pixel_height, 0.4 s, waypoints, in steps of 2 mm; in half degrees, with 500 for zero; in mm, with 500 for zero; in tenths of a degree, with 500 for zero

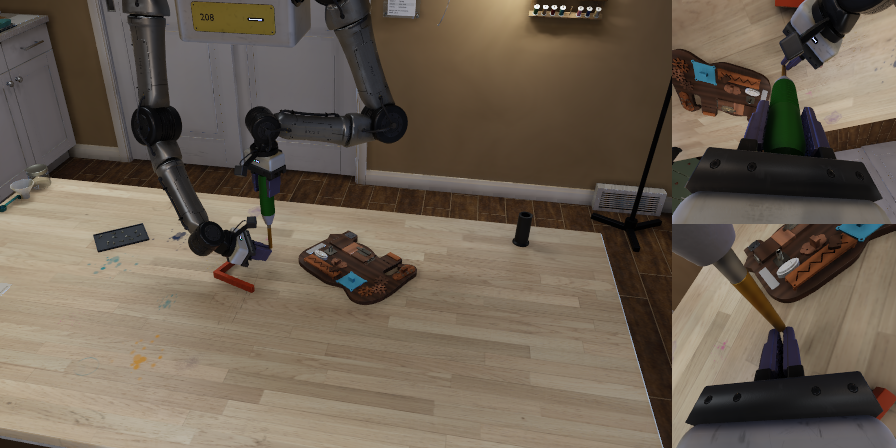R -200 968 1384, 80 49 34, 31 15 -94, 4. L -181 765 1385, -1 100 1, -77 -1 64, 37. Base. Camera 1780, 0 53 85, 100 0 0

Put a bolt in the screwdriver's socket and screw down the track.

R263252406500500500505 L266186509498500500463
